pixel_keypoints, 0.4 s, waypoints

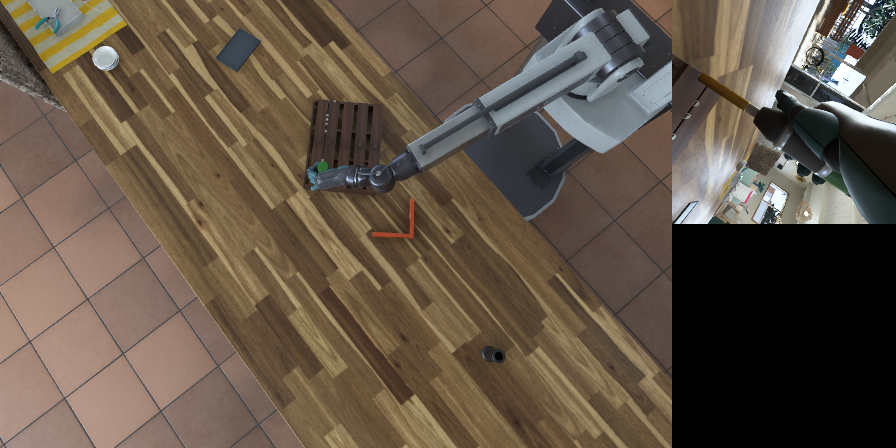R -70 -184 1338, -60 -68 42, -75 66 0, 0, tips 64 97 78, 21 44 88, 5 35 82, -11 34 77, -28 42 74. Base. Camera 1434, -2 -21 -98

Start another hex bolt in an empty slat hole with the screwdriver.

R500446501480403500473412500t501498502i500498494m500499494r500499494l500500499 B500501500
